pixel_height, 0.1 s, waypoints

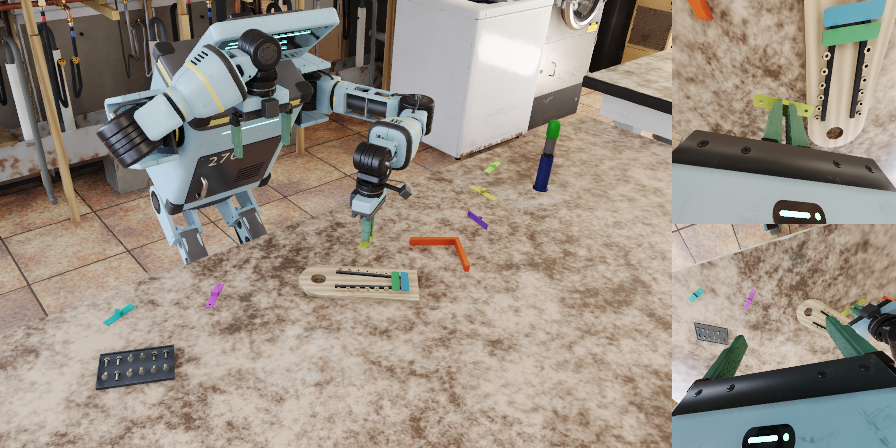R -144 570 1243, -1 100 -1, 79 1 62, 110. L 100 833 1304, -1 100 0, -41 0 -91, 7. Base. Camera 915, 1 53 85, 100 -3 0

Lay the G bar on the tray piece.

R262144345 L372250077500474499493
